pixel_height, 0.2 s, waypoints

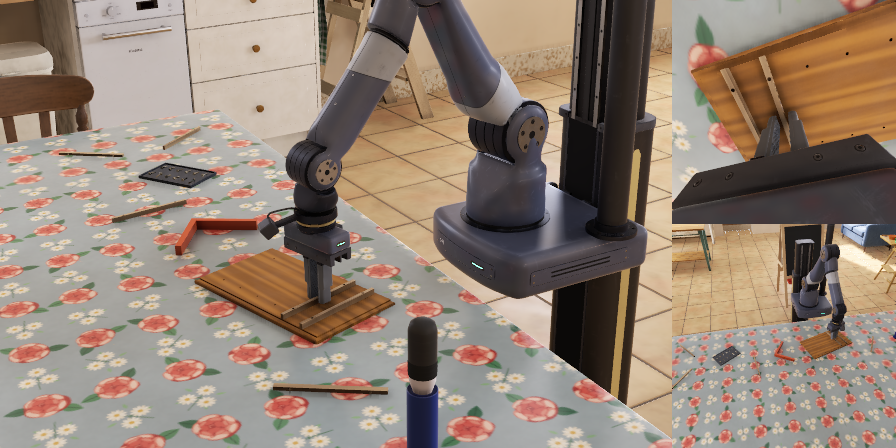R -53 749 1451, 0 100 0, -70 0 72, 16. Base. Camera 773, -1 40 92, 100 3 0

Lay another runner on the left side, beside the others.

R318286036500501500500
